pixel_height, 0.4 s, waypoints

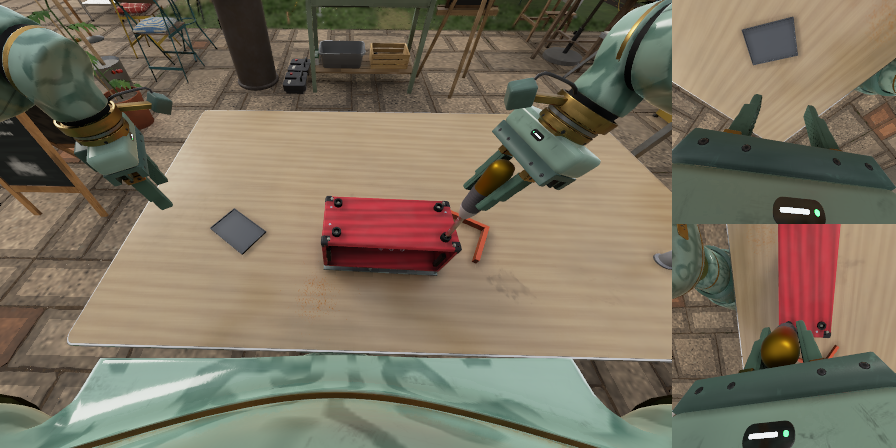R 237 283 243, -34 94 -5, -16 0 99, 34. L -329 318 282, 0 100 0, 49 0 -87, 60. Base. Head 0 57. Camera 592, 0 84 54, 100 0 0

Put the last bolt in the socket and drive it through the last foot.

R478194306500500500490 L160189274
